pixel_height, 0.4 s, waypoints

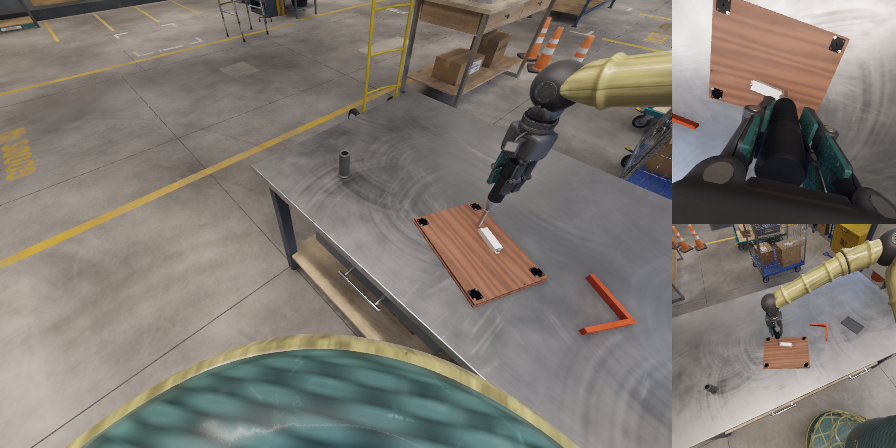R 423 457 520, 4 100 -1, -33 2 95, 34. Camera 663, 0 77 64, 100 0 0

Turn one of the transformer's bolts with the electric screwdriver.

R506179210500500501466
